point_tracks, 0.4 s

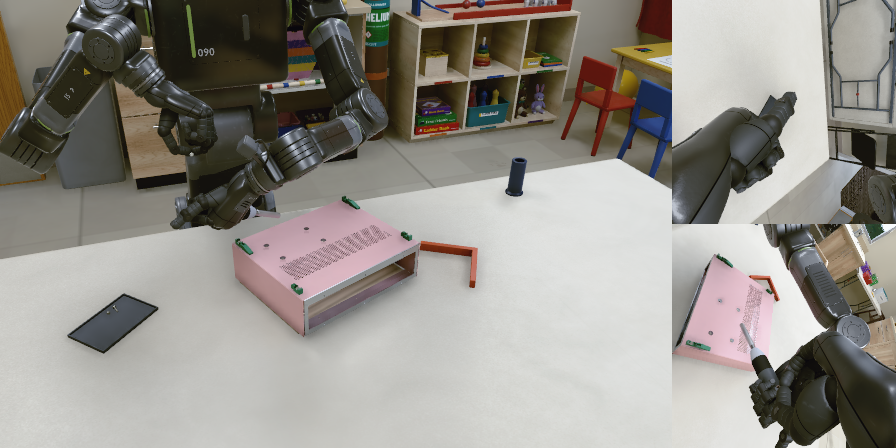R -246 -113 1036, 3 95 31, 96 -11 26, 0, tips 18 39 106, 19 51 108, 7 43 70, -10 41 63, -22 40 57. L -266 -42 1051, -89 -14 43, 20 -98 9, 0, tips 66 -95 80, 22 -41 76, 5 -33 69, -11 -31 67, -29 -46 76. Base. Camera 792, 0 -85 -52
0: (184.9, 86.4, 0.999)
1: (186.3, 158.1, 1.033)
2: (198.2, 157.1, 1.039)
3: (0.018, 0.039, 0.106)
4: (0.019, 0.051, 0.108)
5: (0.007, 0.043, 0.070)
6: (-0.010, 0.041, 0.063)
7: (-0.022, 0.040, 0.057)
10: (239.1, 207.7, 1.000)
11: (183.7, 193.3, 1.052)
12: (181.2, 204.4, 1.050)
13: (0.066, -0.095, 0.080)
14: (0.022, -0.041, 0.076)
15: (0.005, -0.033, 0.069)
16: (-0.011, -0.031, 0.067)
17: (-0.029, -0.046, 0.076)
base: (0.000, 0.000, 0.000)

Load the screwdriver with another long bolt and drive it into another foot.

0: (187.2, 102.1, 1.010)
1: (188.7, 172.5, 1.044)
2: (200.7, 171.3, 1.050)
3: (0.017, 0.040, 0.105)
4: (0.019, 0.050, 0.107)
5: (0.006, 0.044, 0.069)
7: (-0.021, 0.040, 0.057)
10: (238.6, 207.2, 0.999)
11: (183.2, 193.2, 1.052)
12: (180.8, 204.3, 1.050)
13: (0.064, -0.096, 0.080)
14: (0.022, -0.041, 0.073)
15: (0.005, -0.035, 0.064)
16: (-0.011, -0.033, 0.065)
17: (-0.029, -0.046, 0.075)
